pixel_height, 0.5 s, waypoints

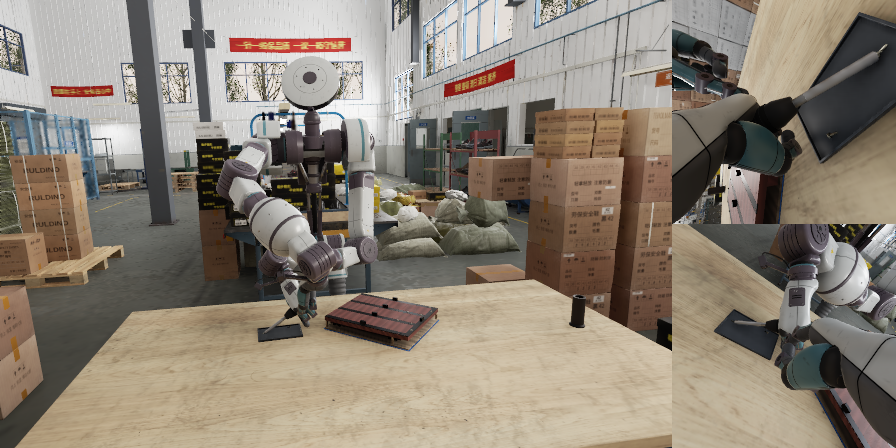R -99 532 1209, 0 100 0, -13 0 99, 0, tips 44 95 117, 40 136 149, 8 50 80. L -96 601 1371, 55 80 23, -31 -6 95, 0, tips 48 -77 128, 30 -50 81, 7 -50 81. Base. Camera 630, -1 19 98, 100 3 0

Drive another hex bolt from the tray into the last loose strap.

R308319098t500500500i500500500m500500500 L311319029500500501500t499497498i501493491m501493493 B500500500
